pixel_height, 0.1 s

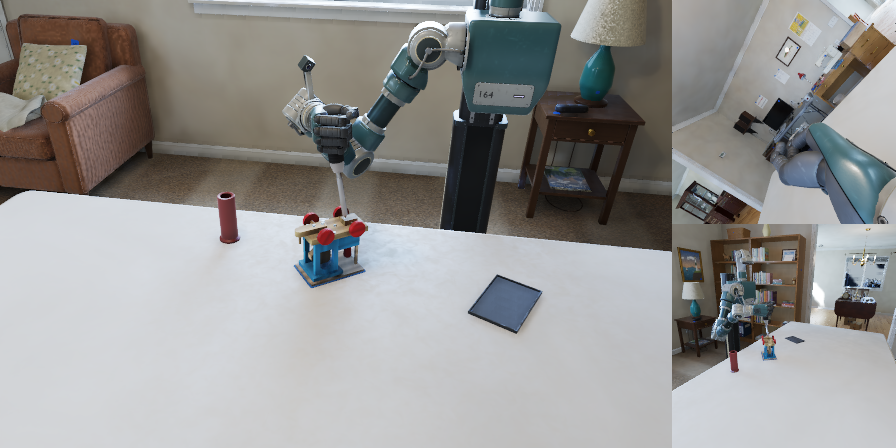R 55 336 915, 87 -9 -48, -49 -4 -87, 0, tips 36 65 102, 21 41 65, 5 39 66, -9 33 65, -22 31 65. Base. Camera 662, 1 51 86, 100 -1 0

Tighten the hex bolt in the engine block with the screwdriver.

R367126324502500504500t498503498i501505490m500505488r500507481l500509481
